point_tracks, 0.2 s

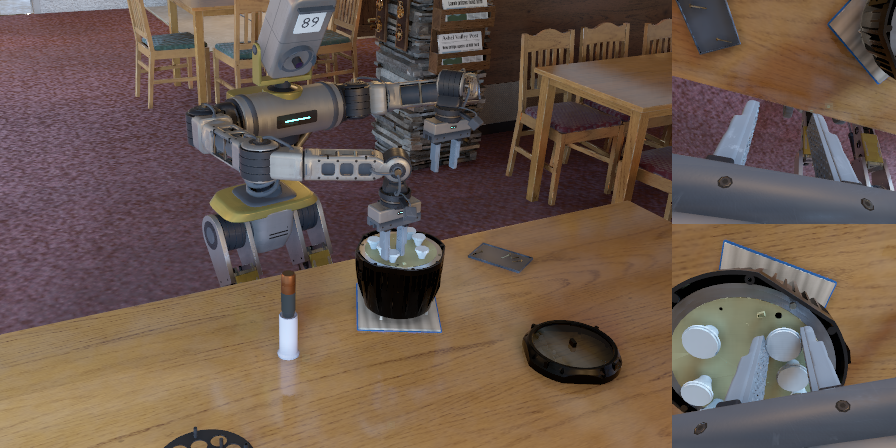R 127 62 1738, 0 90 45, -85 23 -47, 31. L 270 -148 1944, -2 90 44, -87 19 -45, 46. Base. Camera 991, 2 -90 -44
0: (393.7, 201.9, 1.684)
1: (401.1, 247.9, 1.749)
2: (382.5, 253.5, 1.726)
10: (447.1, 117.8, 1.891)
11: (432.2, 165.9, 1.929)
12: (453.5, 161.7, 1.958)
base: (0.000, 0.000, 0.000)

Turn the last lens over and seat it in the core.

0: (393.7, 200.9, 1.684)
1: (395.5, 248.6, 1.742)
2: (388.1, 250.8, 1.733)
10: (447.2, 117.8, 1.891)
11: (432.2, 166.0, 1.929)
12: (453.5, 161.8, 1.958)
